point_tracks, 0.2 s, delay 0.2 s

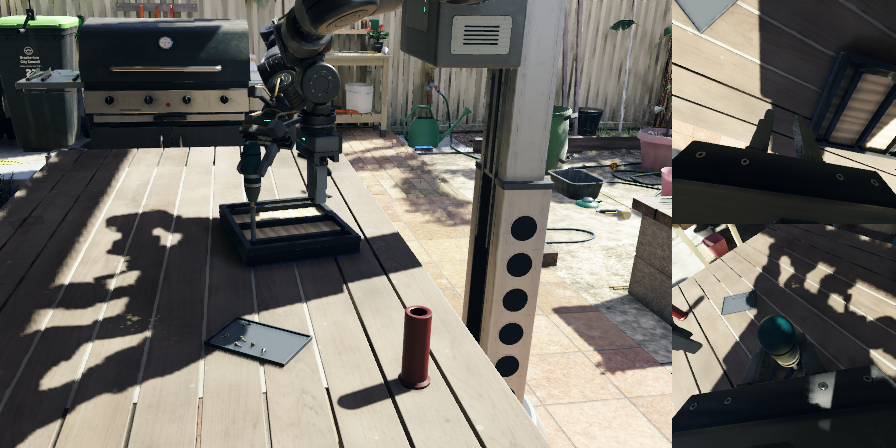R -170 -113 1316, -32 83 -46, -92 -15 36, 36. L -36 -56 1214, -1 94 34, -35 -33 88, 28. Base. Camera 543, 2 -94 -34
0: (272.4, 122.6, 1.371)
1: (263.3, 169.2, 1.305)
2: (239.0, 165.8, 1.326)
10: (315.9, 129.7, 1.173)
11: (311.7, 189.4, 1.236)
12: (319.9, 196.8, 1.193)
base: (0.000, 0.000, 0.000)

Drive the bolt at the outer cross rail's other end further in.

0: (273.2, 120.9, 1.369)
1: (255.6, 166.2, 1.311)
2: (246.8, 164.9, 1.318)
10: (315.9, 129.7, 1.173)
11: (311.7, 189.4, 1.236)
12: (320.0, 196.8, 1.193)
